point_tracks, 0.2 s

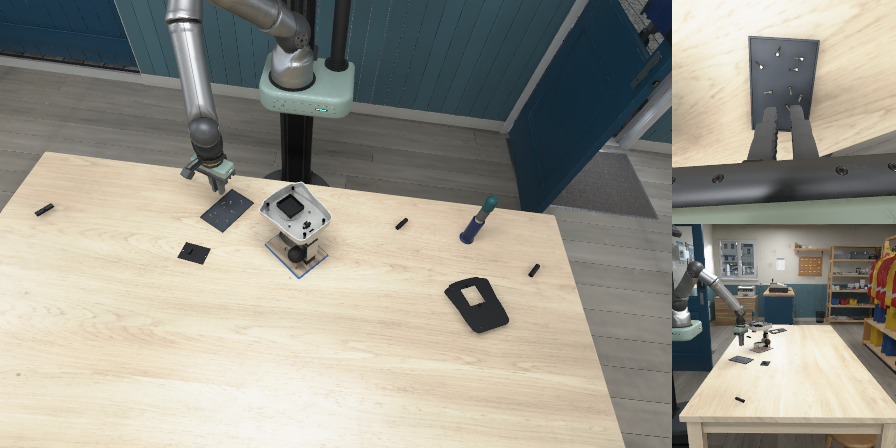R -351 -106 1142, -9 57 82, -90 -40 18, 12. Base. Camera 1788, 9 -57 -82
0: (210.7, 159.3, 1.044)
1: (222.1, 189.7, 1.139)
2: (213.1, 185.6, 1.145)
base: (0.000, 0.000, 0.000)

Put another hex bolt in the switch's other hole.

0: (212.0, 169.0, 1.083)
1: (222.8, 197.8, 1.178)
2: (213.8, 194.0, 1.183)
